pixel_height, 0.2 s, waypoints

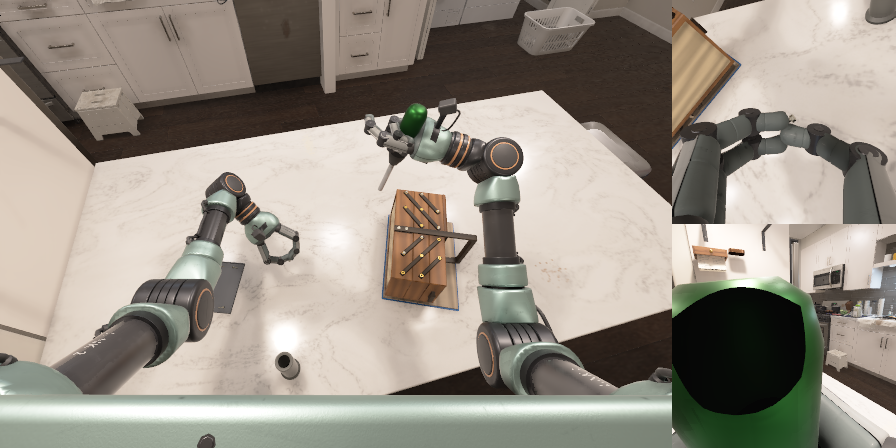R 56 333 445, -95 -15 29, 29 -2 96, 0, tips 0 6 136, 12 -31 59, -12 -31 61. L -114 687 351, 63 65 -43, -77 43 -48, 0, tips 0 6 128, 12 -5 129, -12 -4 130. Base. Head 0 56. Camera 785, 0 83 56, 100 0 0

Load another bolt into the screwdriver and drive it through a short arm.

R366120453500500499500t500507497i497542461m503542459 L302252115479480500500t500498499i500501499m500501499 B500500500 E500500
